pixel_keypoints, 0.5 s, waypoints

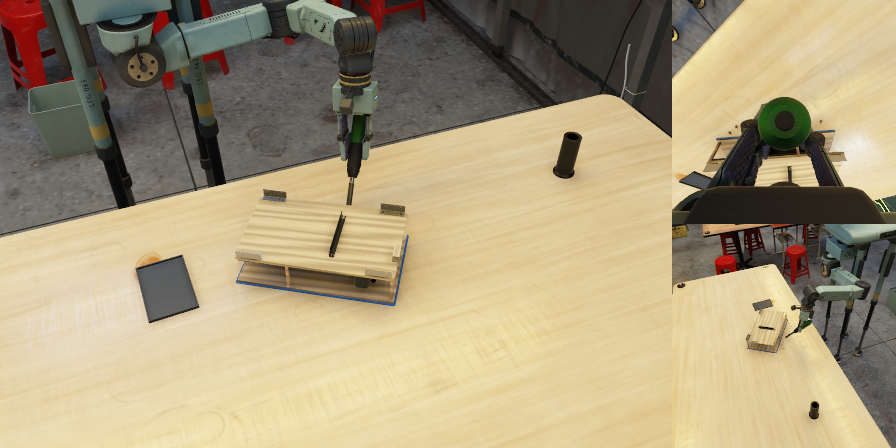R 43 -159 1402, 2 85 52, 96 12 -24, 30. Base. Camera 1713, -3 -73 -68

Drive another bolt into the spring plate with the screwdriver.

R513250427520334432528337429
